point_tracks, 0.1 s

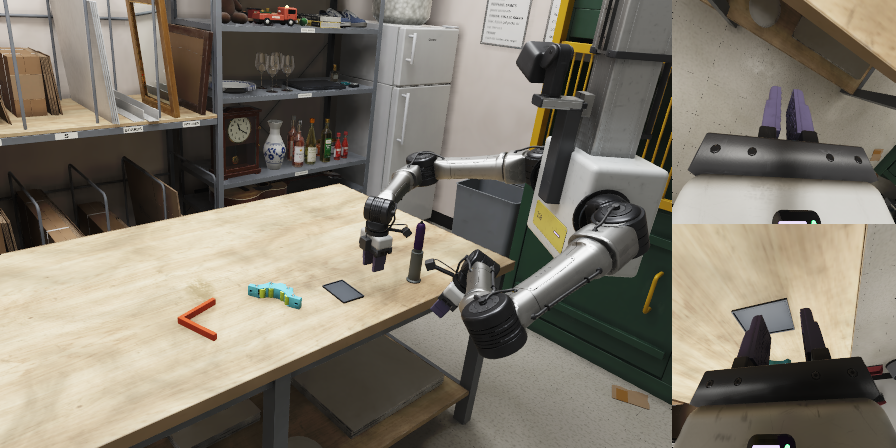R 111 118 1593, -7 91 41, 52 38 -76, 37. L 280 229 1440, -48 68 55, 50 -30 81, 11. Base. Camera 834, 7 -92 -39
0: (376.3, 225.9, 1.544)
1: (366.9, 258.4, 1.615)
2: (378.0, 266.8, 1.571)
10: (466.3, 280.3, 1.373)
11: (440.8, 305.4, 1.452)
12: (436.8, 310.3, 1.427)
base: (0.000, 0.000, 0.000)

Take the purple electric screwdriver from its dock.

0: (388.7, 213.0, 1.559)
1: (377.0, 245.0, 1.634)
2: (392.2, 254.8, 1.579)
10: (466.4, 280.3, 1.373)
11: (440.8, 305.4, 1.452)
12: (436.9, 310.3, 1.428)
